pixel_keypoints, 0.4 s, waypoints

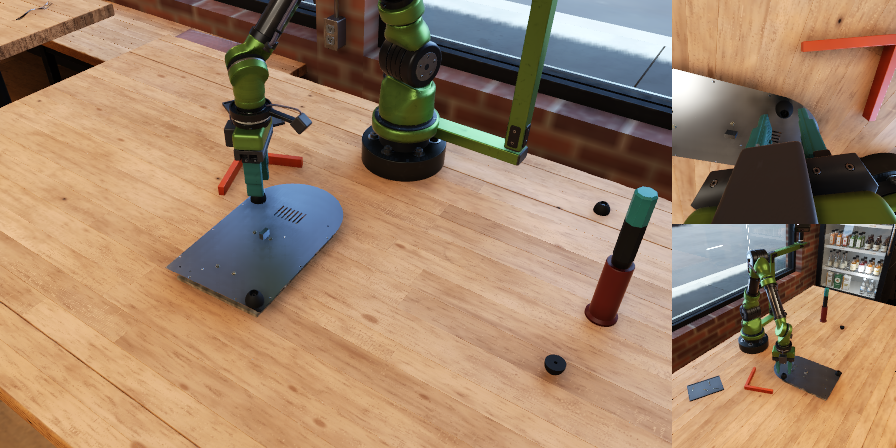R -139 -76 1125, 0 78 63, 10 -63 77, 40. Camera 720, 0 -77 -63

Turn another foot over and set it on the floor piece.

R438332447441442448439409453
